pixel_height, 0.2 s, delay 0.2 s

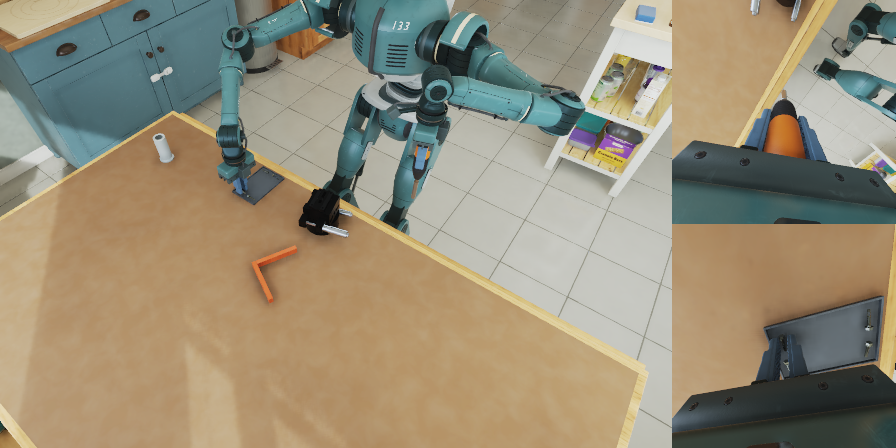R -298 999 971, 0 100 0, 63 0 78, 12. L 214 727 810, 0 100 0, 31 0 95, 35. Base. Camera 1019, 0 77 64, 100 0 0

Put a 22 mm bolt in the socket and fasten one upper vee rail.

R242188021503500504500 L420157293500500500490 B500500500
